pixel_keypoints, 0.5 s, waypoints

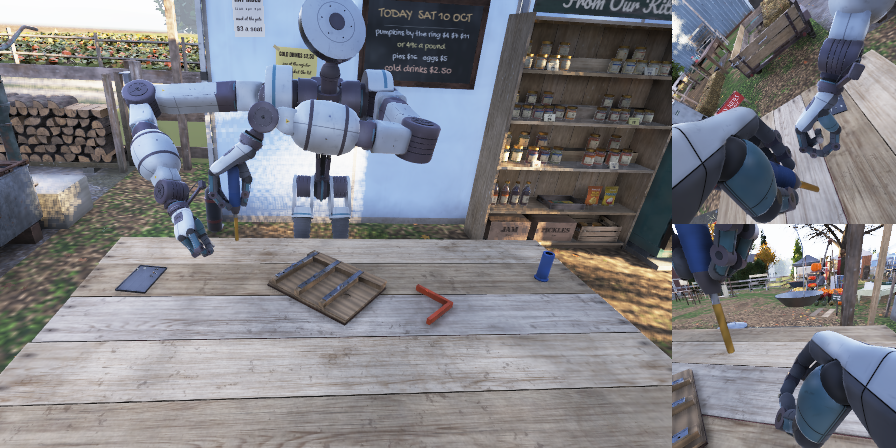R -385 94 1210, 58 78 24, 0 30 -95, 0, tips 24 50 133, 28 66 135, 9 55 83. L -291 -63 1115, 8 94 34, 95 -17 25, 22, tips 21 -31 153, 34 -74 154, 9 -73 154. Base. Camera 750, 5 -90 -43

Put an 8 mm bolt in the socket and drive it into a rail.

R349504504379542498377546498t500504498i501497498m500500500 L390402500402464498393466501t501475493i497513495m499514494 B500500500
